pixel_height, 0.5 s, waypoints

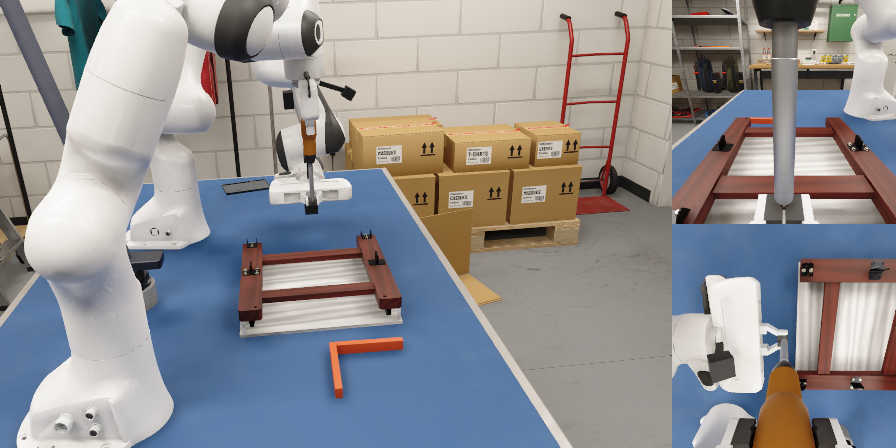R -69 299 1309, 3 100 2, 12 1 -99, 35. L -71 480 1316, 11 1 -99, -99 0 -11, 2. Camera 618, -1 38 93, 100 3 0

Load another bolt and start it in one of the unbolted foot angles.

R309127316500500500465 L311199139500500500498
